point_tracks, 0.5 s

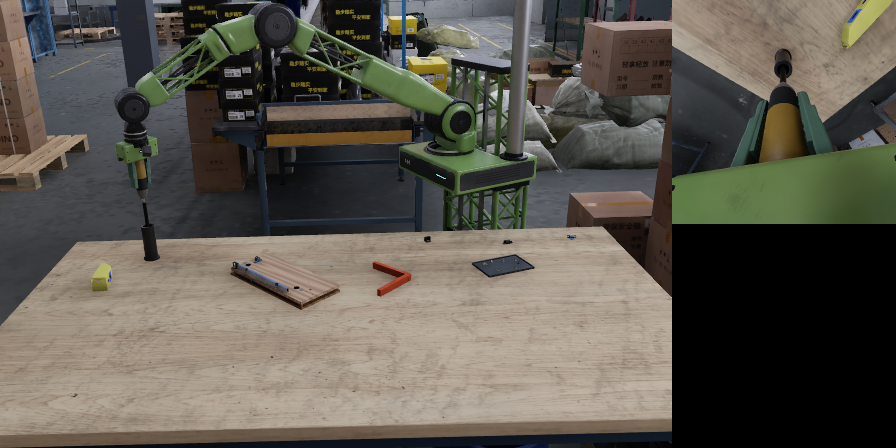R -574 -112 2011, 0 92 40, -63 31 -71, 34. Base. Camera 845, -3 -93 -37
0: (135.7, 145.9, 1.963)
1: (147.9, 182.6, 2.030)
2: (132.7, 187.5, 1.992)
base: (0.000, 0.000, 0.000)

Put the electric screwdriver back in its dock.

0: (136.0, 148.8, 1.966)
1: (146.7, 185.8, 2.029)
2: (134.5, 189.8, 1.999)
